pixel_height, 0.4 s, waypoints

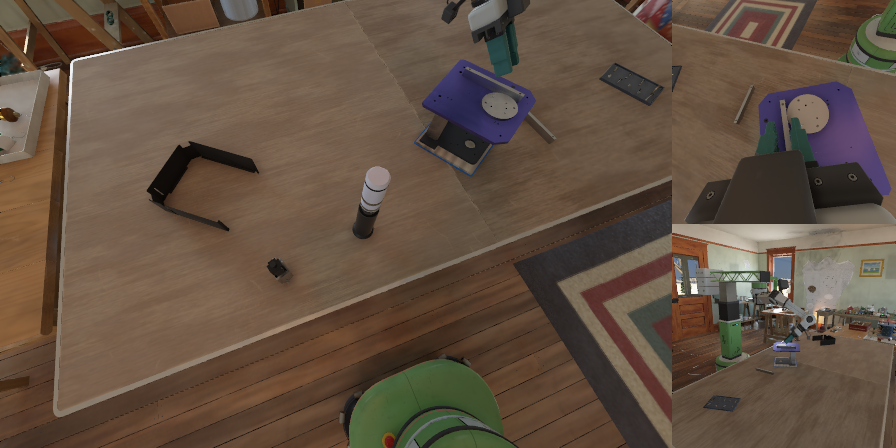R 345 338 481, 55 71 -44, -62 0 -78, 21. Base. Head -20 68. Camera 519, 0 93 37, 100 0 0

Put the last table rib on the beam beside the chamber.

R505063181 B500481500 E499500
